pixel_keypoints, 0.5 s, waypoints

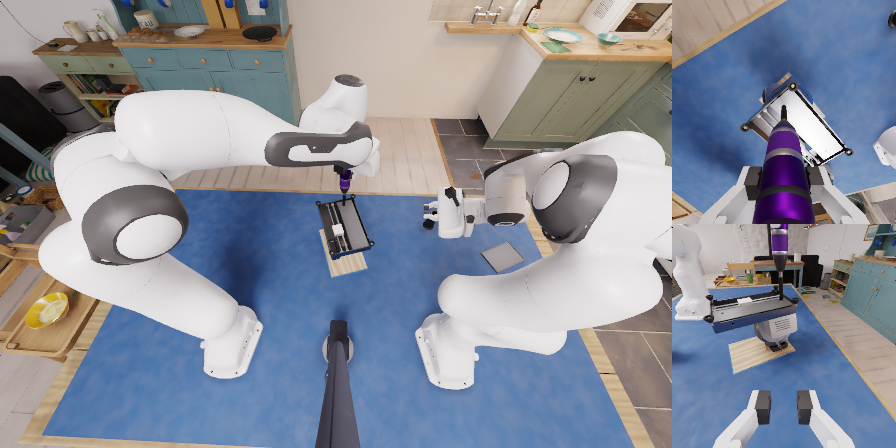R 323 -45 840, -94 -1 34, 21 -81 55, 22. L 30 -164 761, 0 55 84, 89 38 -25, 37. Camera 901, 0 -55 -83

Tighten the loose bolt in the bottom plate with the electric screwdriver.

R628479500 L510378507511426512506423500
